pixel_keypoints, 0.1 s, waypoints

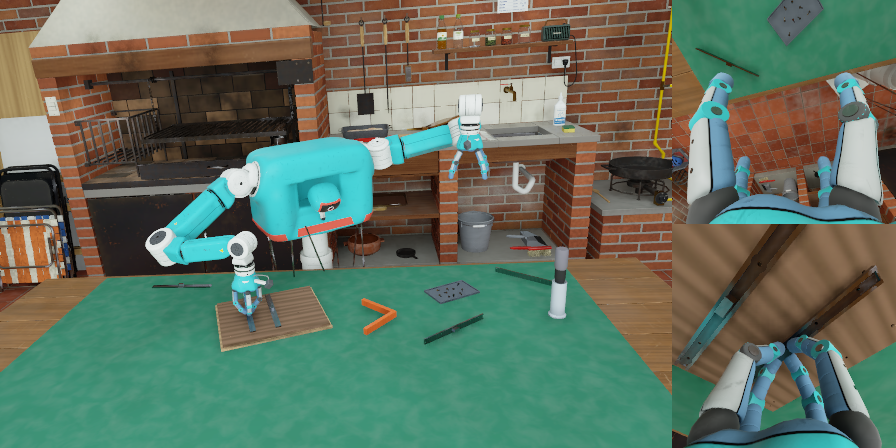R -268 264 1569, 3 94 33, -96 12 -25, 4, tips 0 -8 123, 14 0 123, 0 10 123, -13 0 123. L 436 -171 1676, 7 94 33, -89 21 -40, 126, tips 0 73 123, 73 0 123, 0 -73 123, -73 0 123. Base. Camera 1543, -7 -94 -33

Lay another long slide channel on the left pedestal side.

R409573500415626499410627500t500504498i491500495m499493496r508500497 L632366500613427500648416499 B500500500
